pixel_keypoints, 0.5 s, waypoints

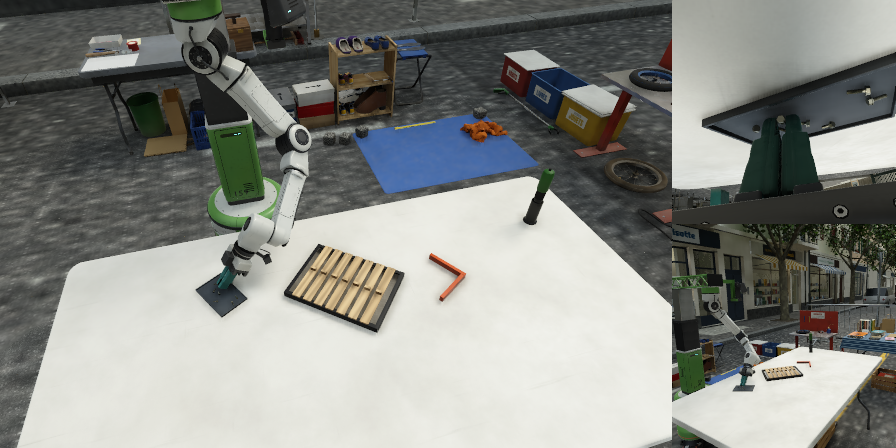R -356 187 1292, -54 78 30, 48 59 -65, 6. Base. Camera 1032, -3 -73 -68

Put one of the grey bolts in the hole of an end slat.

R407516489396565484399569491
